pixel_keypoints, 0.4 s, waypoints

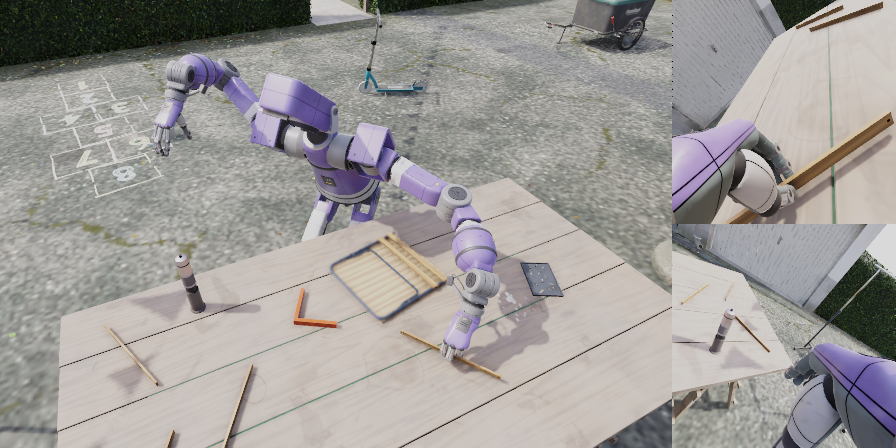R -518 -260 1376, 1 77 64, -42 59 -69, 96, tips 15 -12 123, 21 106 124, 4 106 125, -13 107 122. L 316 356 1175, 1 76 65, 54 -55 64, 1, tips 16 -42 123, 24 -57 125, 6 -57 125, -10 -43 56. Base. Camera 1063, -1 -76 -64

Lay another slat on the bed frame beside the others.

R332329500 L598609493593648490590653496t501489496i499507498m500505498r500501501 B500500500
